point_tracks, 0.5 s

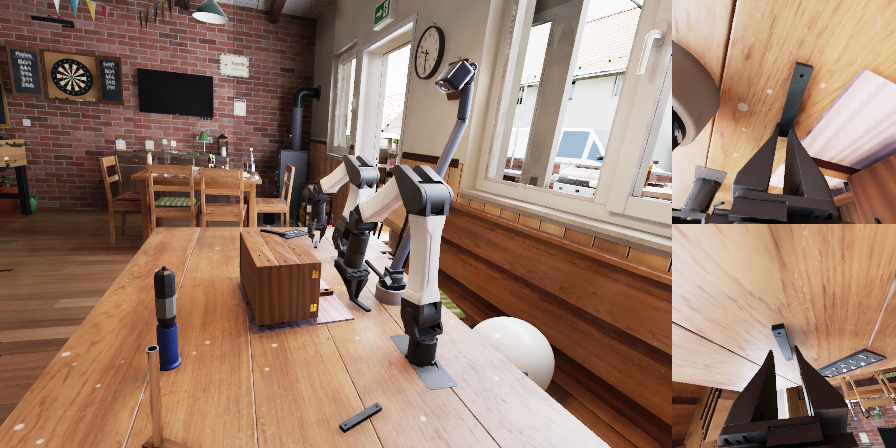R -88 74 1557, -8 73 68, -100 -6 -4, 28. L 55 219 1051, -19 89 42, -84 7 -53, 13. Camera 483, 7 -97 -24
0: (316.3, 219.8, 1.475)
1: (320.6, 240.0, 1.558)
2: (309.8, 239.3, 1.556)
10: (362.3, 262.5, 1.000)
11: (348.7, 297.1, 1.042)
12: (357.8, 295.1, 1.060)

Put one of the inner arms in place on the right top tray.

0: (316.3, 219.8, 1.475)
1: (320.6, 240.0, 1.558)
2: (309.8, 239.4, 1.556)
10: (362.0, 263.7, 1.002)
11: (349.7, 297.7, 1.047)
12: (356.0, 296.3, 1.059)
